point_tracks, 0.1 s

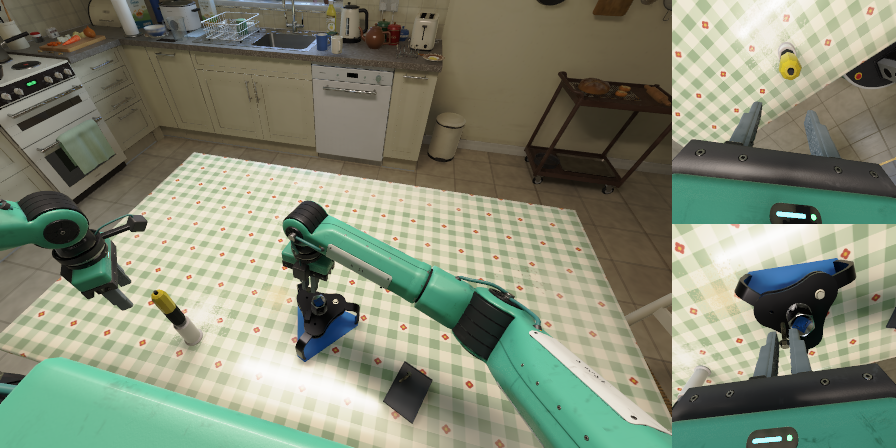R -64 153 720, -2 74 67, 92 27 -28, 13. L -432 139 593, 0 70 72, 49 63 -61, 52. Head 14 46. Camera 800, 0 -69 -72
0: (306.8, 251.9, 0.640)
1: (303.0, 282.4, 0.725)
2: (315.1, 286.9, 0.716)
10: (87.2, 254.4, 0.507)
11: (123.9, 305.1, 0.571)
12: (122.2, 277.8, 0.615)
head: (0.245, 0.803)

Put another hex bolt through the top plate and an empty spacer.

0: (303.4, 254.5, 0.665)
1: (300.9, 285.2, 0.746)
2: (307.6, 288.6, 0.739)
10: (87.5, 254.4, 0.507)
11: (124.1, 305.0, 0.571)
12: (122.5, 277.8, 0.615)
